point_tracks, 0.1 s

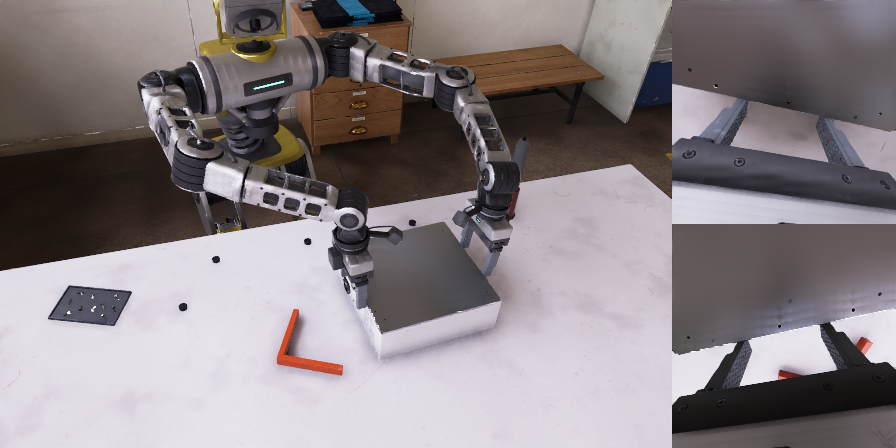R 36 129 1175, 4 75 66, 32 62 -72, 84. L 305 71 1245, -9 78 62, -32 -61 72, 84. Base. Camera 1710, 0 -76 -65
0: (350.9, 243.4, 1.095)
1: (343.9, 268.5, 1.212)
2: (361.2, 303.7, 1.137)
10: (488.7, 211.9, 1.171)
11: (463.1, 240.4, 1.283)
12: (487.0, 271.5, 1.207)
base: (0.000, 0.000, 0.000)

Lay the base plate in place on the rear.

0: (353.4, 241.4, 1.097)
1: (348.3, 266.3, 1.215)
2: (366.0, 301.1, 1.140)
10: (484.5, 212.8, 1.167)
11: (458.1, 241.9, 1.278)
12: (481.5, 273.0, 1.202)
